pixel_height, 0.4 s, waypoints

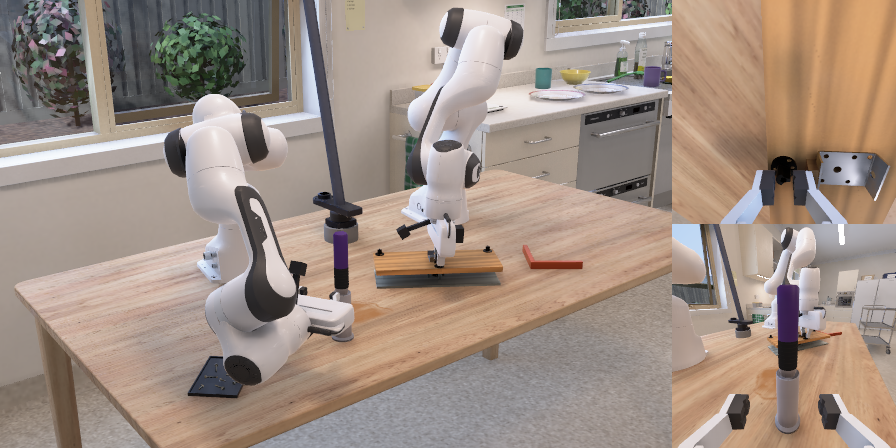R -53 631 1456, 44 -10 89, 90 1 -44, 58. L 236 695 1811, -5 100 -4, -3 4 100, 15. Camera 768, -1 31 95, 100 2 0

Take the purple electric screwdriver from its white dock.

R317294136 L439254081500500500500
